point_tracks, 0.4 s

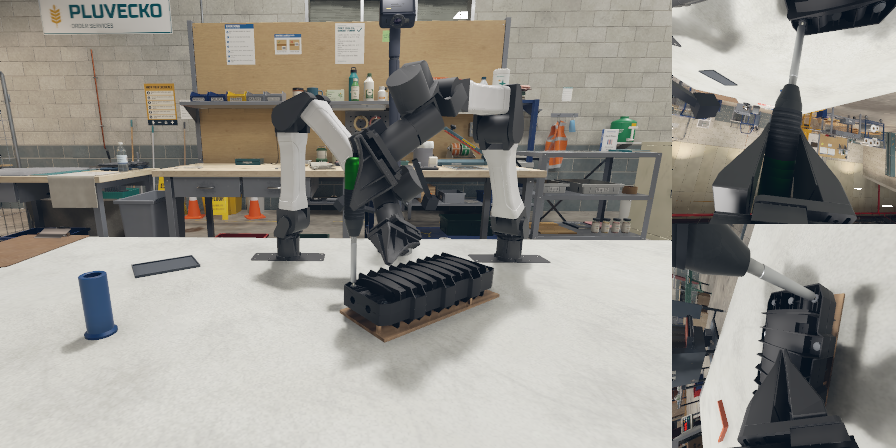R 99 67 695, 11 77 -63, -66 53 54, 3. L 33 -37 631, -82 58 3, 12 22 -97, 35. Camera 312, 0 -98 -22
0: (375.5, 211.2, 0.770)
1: (391.1, 255.4, 0.689)
2: (382.3, 261.1, 0.701)
10: (410.8, 161.2, 0.627)
11: (356.7, 204.2, 0.604)
12: (351.4, 199.1, 0.657)

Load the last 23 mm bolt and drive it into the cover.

0: (375.6, 211.1, 0.770)
1: (391.1, 255.3, 0.688)
2: (382.2, 261.2, 0.701)
10: (410.7, 161.2, 0.627)
11: (356.1, 203.7, 0.609)
12: (351.7, 199.5, 0.652)
